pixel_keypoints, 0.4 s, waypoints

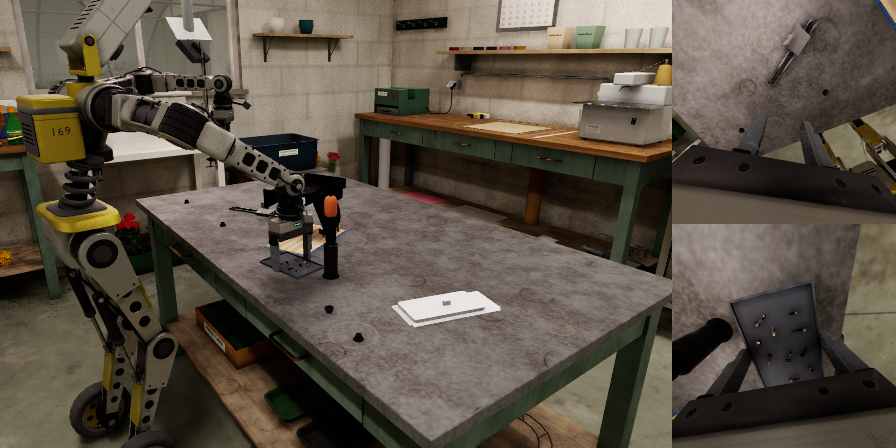R -114 96 1280, 0 94 33, -69 24 -69, 96. L -409 -304 1825, 0 95 32, -5 32 -95, 45. Base. Camera 1336, 0 -95 -32

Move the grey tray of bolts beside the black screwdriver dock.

R458505484474562482443581487 L387327500 B500500500
